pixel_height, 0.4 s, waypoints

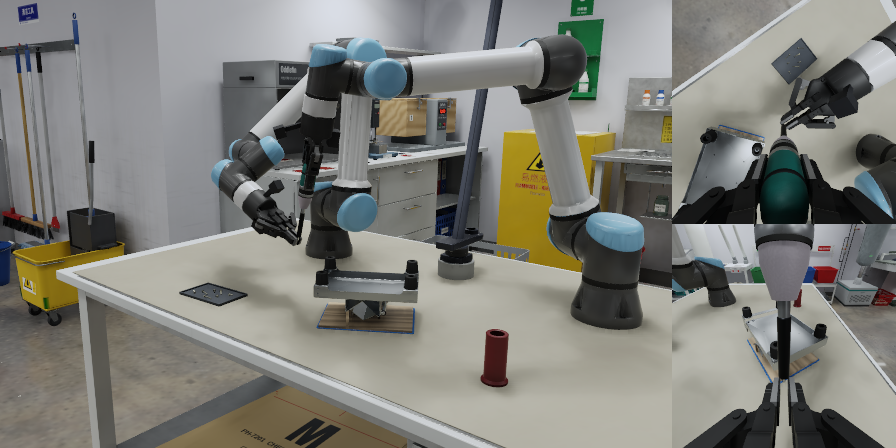R -107 345 1406, 67 47 -57, -65 0 -76, 8. L -64 195 1367, -17 97 16, -18 -19 97, 35. Camera 503, 0 22 98, 100 0 0

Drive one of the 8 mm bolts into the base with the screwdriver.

R288233162500500500501 L319172321500500500490
